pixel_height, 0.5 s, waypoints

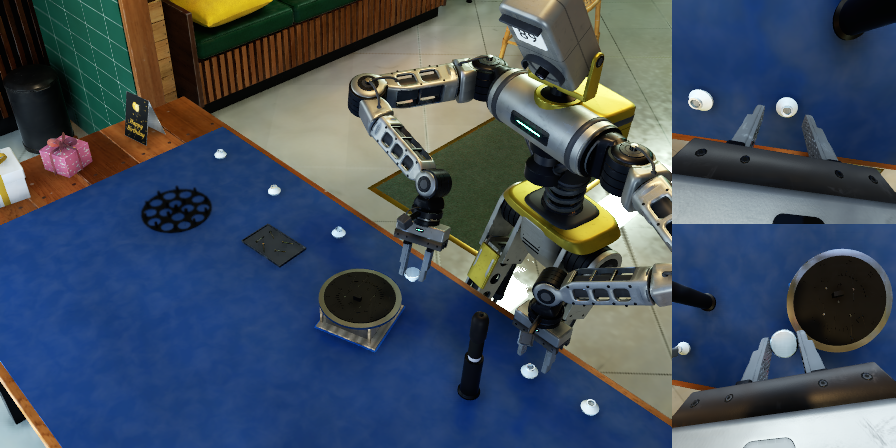R 160 1132 1204, -19 91 -36, -88 0 47, 36. L 409 1222 1033, 0 100 -1, -64 0 77, 54. Base. Camera 1280, -1 64 77, 100 1 0

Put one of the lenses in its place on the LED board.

R373269130498525502498 L533355056500495500500 B500500500
